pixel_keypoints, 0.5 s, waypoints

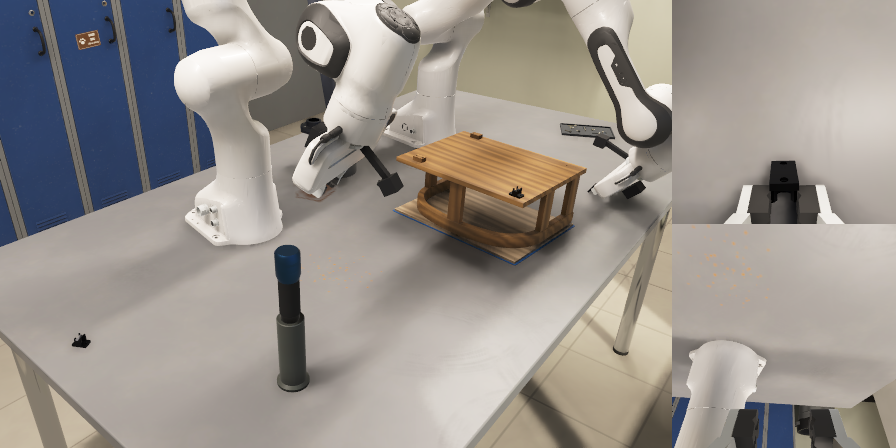R -15 -64 951, -34 71 62, -50 41 -76, 28. L 627 -87 1425, -51 41 75, 67 -35 65, 14. Camera 620, 0 -88 -47

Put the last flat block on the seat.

R455372447437460449421479444 L806407500763442497760446503
